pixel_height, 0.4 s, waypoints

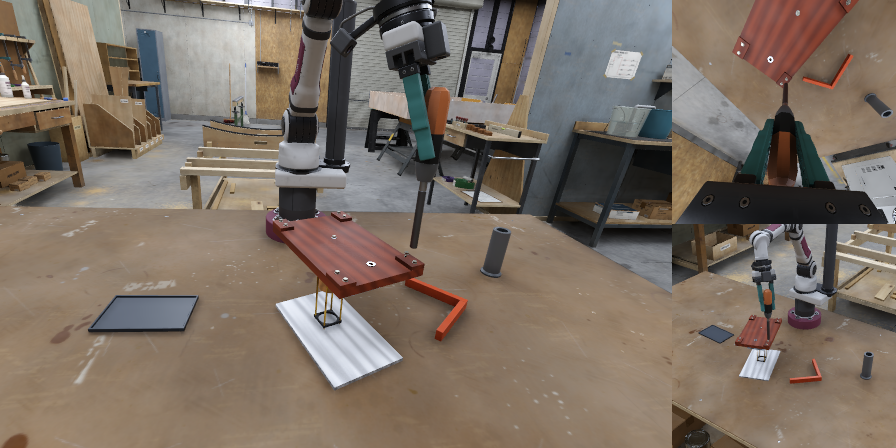R 124 72 449, 32 94 -15, 45 0 89, 29. Camera 407, 3 38 92, 100 -7 0

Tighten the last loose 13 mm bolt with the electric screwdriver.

R425148332500500500471
